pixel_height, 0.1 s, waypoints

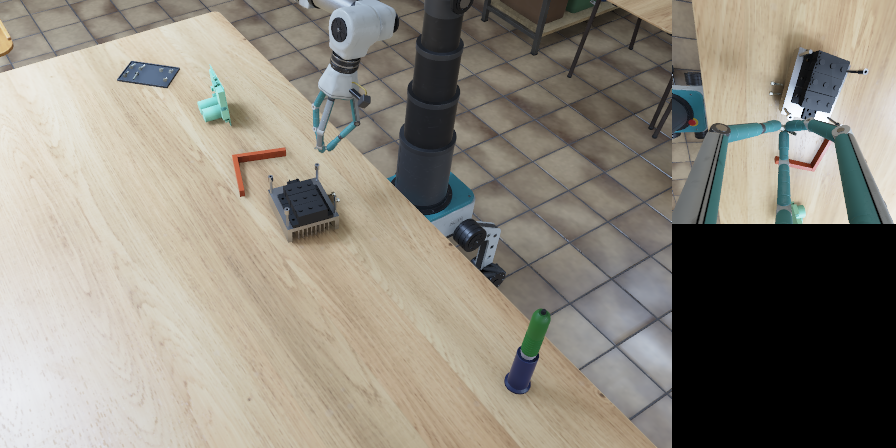R -13 1008 1213, -19 98 -7, -97 -20 -12, 6, tips 0 -11 198, 8 4 198, -7 4 198. Base. Camera 1141, 1 72 69, 100 -1 0

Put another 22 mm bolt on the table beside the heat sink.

R342161119502480503494t500503499i498499499m503499499 B500500500
